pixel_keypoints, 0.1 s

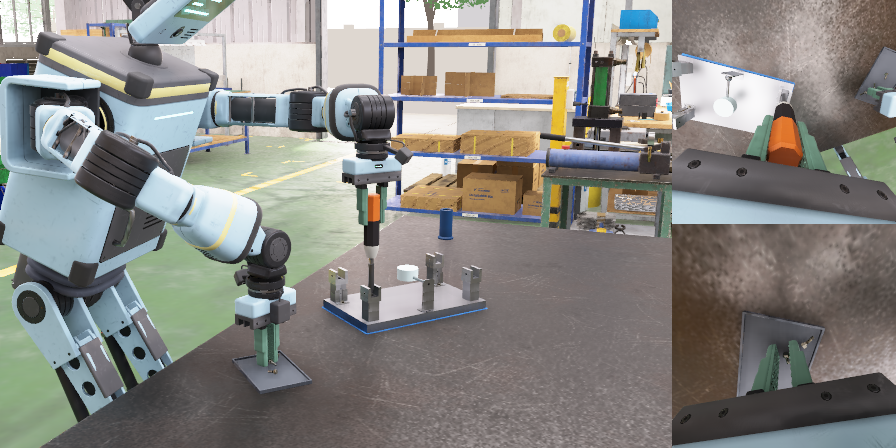R -125 242 1369, 0 98 22, 63 -17 75, 15. L 71 -12 1502, 0 98 21, -86 11 -50, 30. Base. Camera 558, 0 -97 -22

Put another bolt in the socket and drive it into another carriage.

R429604500423702499438692502 L535403501530493506539491496 B500500500
